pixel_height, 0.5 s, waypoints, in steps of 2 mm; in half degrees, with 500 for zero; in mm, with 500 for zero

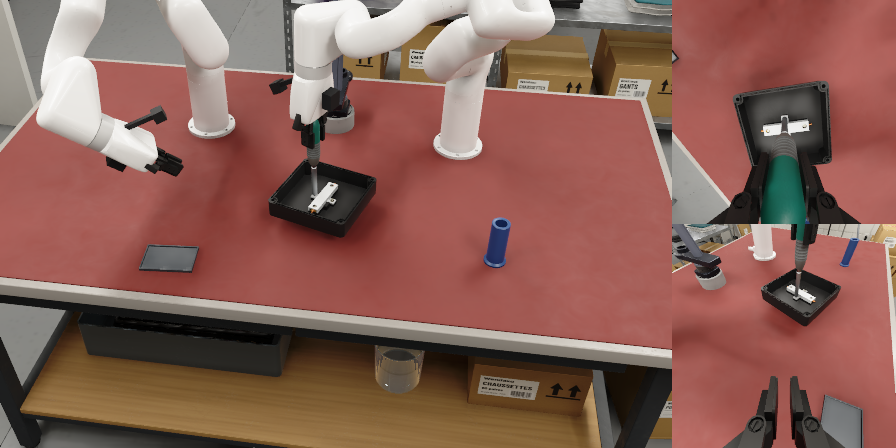R -356 936 1310, 74 64 22, 29 0 -96, 12. L -49 891 1360, -2 100 1, 57 0 82, 30. Camera 1869, 0 64 76, 100 0 0

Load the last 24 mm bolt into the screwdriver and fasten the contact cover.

R169163466 L312134486500500501470
